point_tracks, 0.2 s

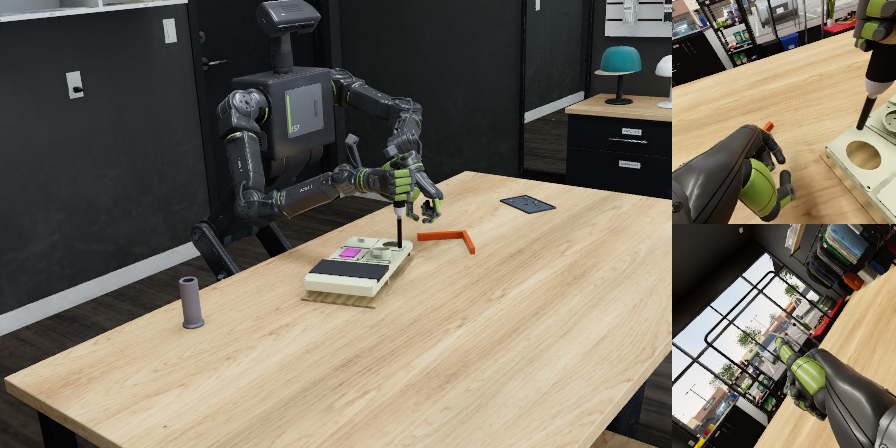R 210 -122 1847, 99 -10 -10, -8 24 -97, 0, tips 66 95 80, 22 34 71, 5 29 65, -11 28 64, -28 40 72. L 220 0 2030, -20 98 6, -85 -20 49, 2, tips 18 -35 106, 18 -59 108, 7 -44 74, -10 -40 66, -21 -39 59. Base. Camera 731, -6 -94 -32
0: (373.1, 177.3, 1.859)
1: (423.1, 171.1, 1.856)
2: (423.4, 172.6, 1.837)
3: (0.066, 0.095, 0.080)
4: (0.022, 0.034, 0.071)
5: (0.005, 0.029, 0.065)
6: (-0.011, 0.028, 0.064)
7: (-0.028, 0.040, 0.072)
10: (428.7, 177.9, 2.022)
11: (415.4, 222.1, 2.035)
12: (423.0, 223.8, 2.024)
13: (0.018, -0.035, 0.106)
14: (0.018, -0.059, 0.108)
15: (0.007, -0.044, 0.074)
16: (-0.010, -0.040, 0.066)
17: (-0.021, -0.039, 0.059)
base: (0.000, 0.000, 0.000)

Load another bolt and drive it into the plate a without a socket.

0: (373.4, 179.7, 1.861)
1: (423.4, 172.9, 1.858)
2: (423.7, 174.5, 1.839)
3: (0.064, 0.096, 0.080)
4: (0.022, 0.037, 0.065)
5: (0.005, 0.034, 0.059)
6: (-0.011, 0.030, 0.060)
7: (-0.028, 0.040, 0.071)
10: (428.7, 178.0, 2.022)
11: (415.5, 222.2, 2.035)
12: (423.0, 223.9, 2.024)
